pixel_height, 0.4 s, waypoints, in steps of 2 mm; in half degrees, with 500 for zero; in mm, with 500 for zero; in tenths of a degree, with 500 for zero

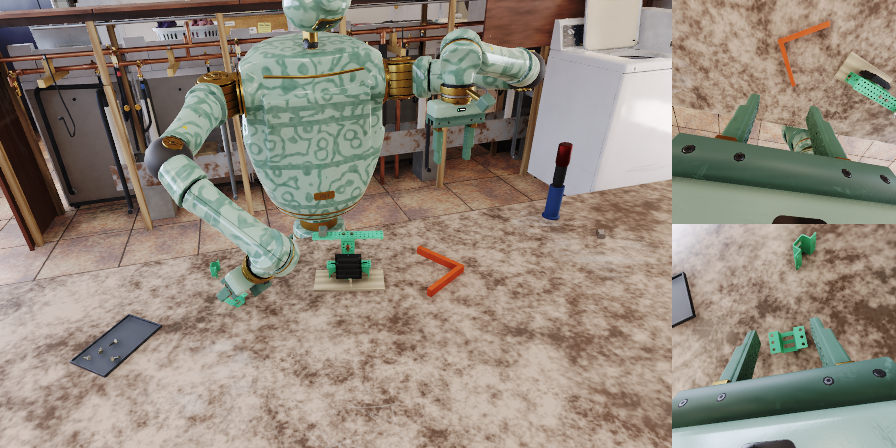R -252 588 773, -56 71 44, 61 0 79, 60. L 238 351 906, 1 100 0, -98 1 -21, 56. Base. Camera 1392, -2 49 87, 100 5 0

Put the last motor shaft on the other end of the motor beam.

R230285402500500500500 L451154521502500500500 B508510500
